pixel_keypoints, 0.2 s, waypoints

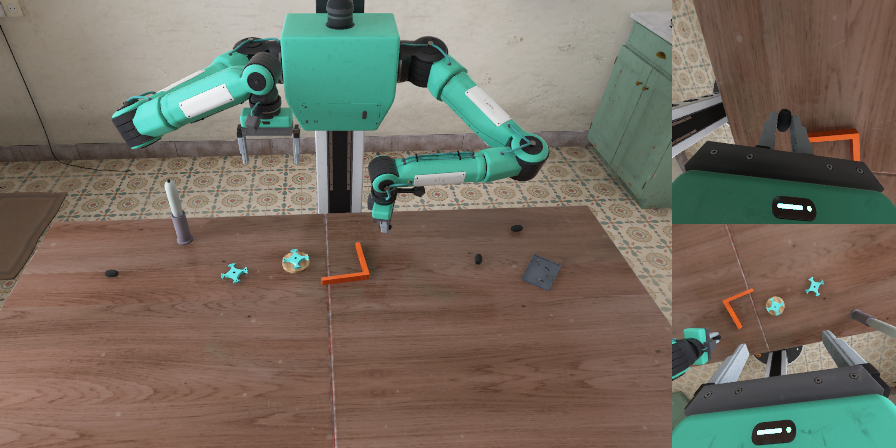R -153 -156 1146, 0 76 65, -100 0 0, 110. L 141 3 1373, 11 61 78, -24 78 -58, 20. Base. Camera 989, 0 -76 -65

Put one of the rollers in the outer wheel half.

R430332500 L528465488530511492533499487 B500500500
